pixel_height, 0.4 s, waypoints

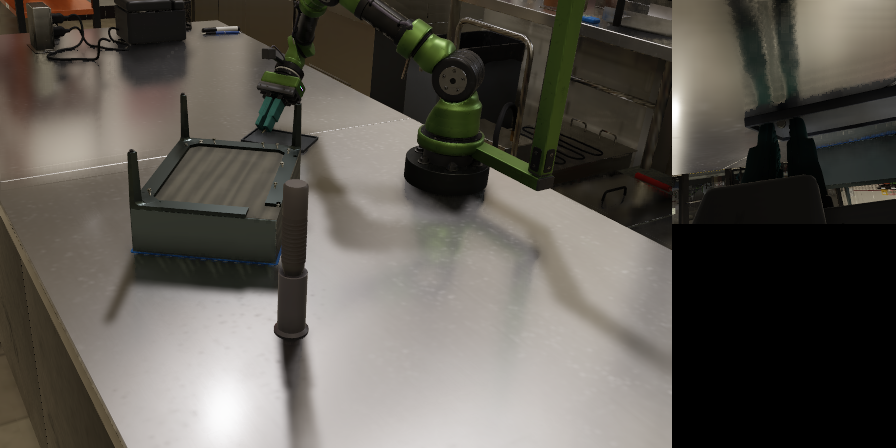R -130 583 1665, -33 68 -65, 89 0 -45, 11. Camera 604, 2 44 90, 100 -5 0

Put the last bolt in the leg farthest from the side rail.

R265123021500500500489
